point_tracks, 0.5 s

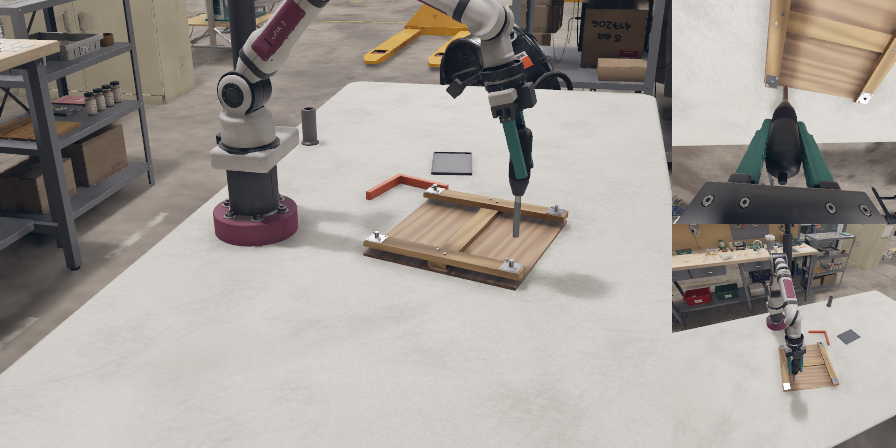R 312 -96 1291, 29 91 30, 43 -40 81, 36. Camera 1419, -4 -91 -41
0: (506.9, 95.8, 1.256)
1: (518.9, 170.9, 1.269)
2: (526.8, 159.6, 1.314)

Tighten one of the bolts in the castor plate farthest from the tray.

0: (499.6, 102.9, 1.243)
1: (511.9, 177.9, 1.258)
2: (519.9, 168.6, 1.295)
